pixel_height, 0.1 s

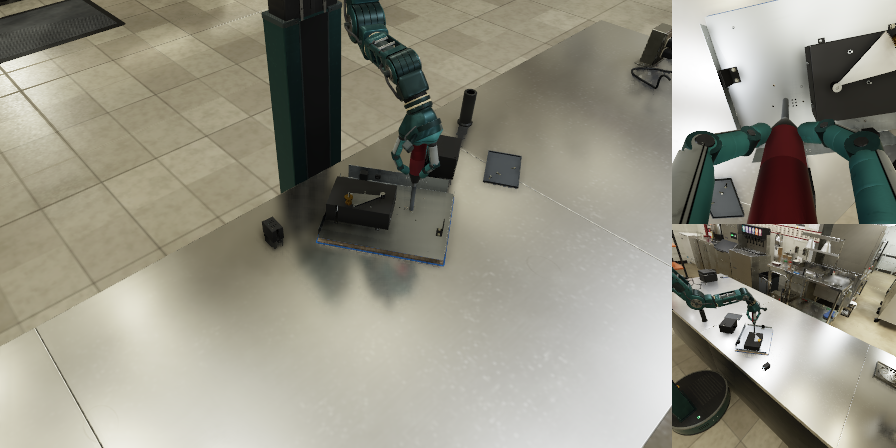R 190 775 996, 2 100 -1, -58 2 82, 28, tips 0 -22 152, 20 12 152, -19 11 152. Base. Camera 932, 0 69 72, 100 0 0

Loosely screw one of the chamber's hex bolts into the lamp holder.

R415166159500500500485t500525486i462492478m535490479 B500500500
